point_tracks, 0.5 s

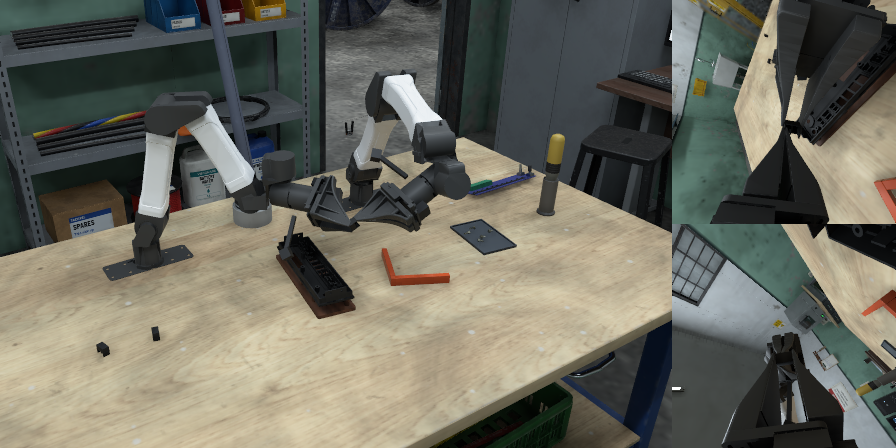R 22 4 1444, 89 19 -42, 28 50 82, 21. L 49 -16 1436, -78 61 -13, 27 51 82, 0. Camera 853, 0 -88 -48
0: (295.6, 214.3, 1.495)
1: (342.9, 219.9, 1.428)
2: (348.2, 229.8, 1.461)
10: (403.5, 180.0, 1.451)
11: (359.7, 217.6, 1.444)
12: (357.4, 212.5, 1.428)

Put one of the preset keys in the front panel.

0: (293.8, 215.2, 1.496)
1: (340.2, 218.7, 1.423)
2: (347.5, 232.0, 1.469)
